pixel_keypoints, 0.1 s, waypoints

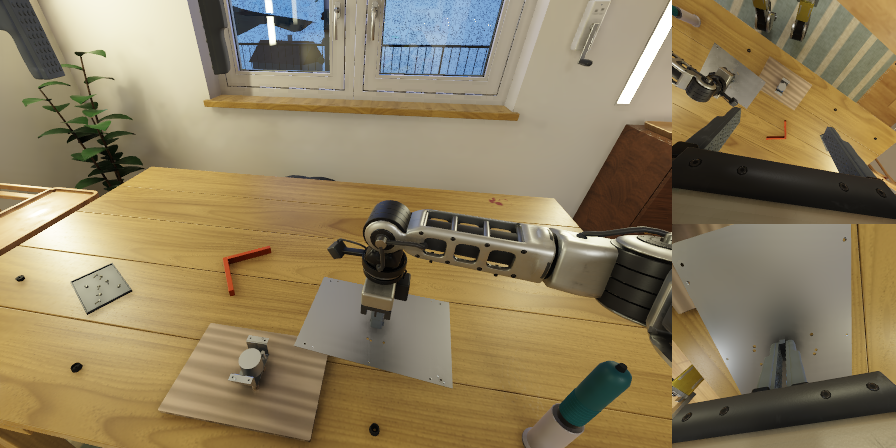R 76 174 536, 1 82 58, 28 -55 78, 7. L -149 -123 213, 1 82 57, -99 10 -13, 110. Base. Head -9 35. Camera 555, 0 -82 -58

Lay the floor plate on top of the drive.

R488579458489656468492643459 L199056496198254497389247498 B500500500
